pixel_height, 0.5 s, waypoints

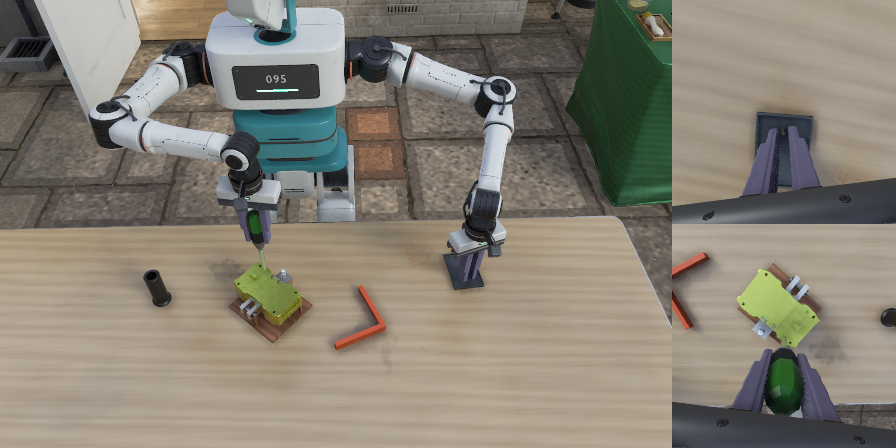R -205 962 828, 0 100 2, -99 0 16, 32. L 307 1147 845, 0 100 0, -94 0 -34, 13. Base. Camera 1173, -2 75 67, 100 3 0

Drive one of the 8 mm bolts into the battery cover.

R258237200500500500468 L467273025 B500500500
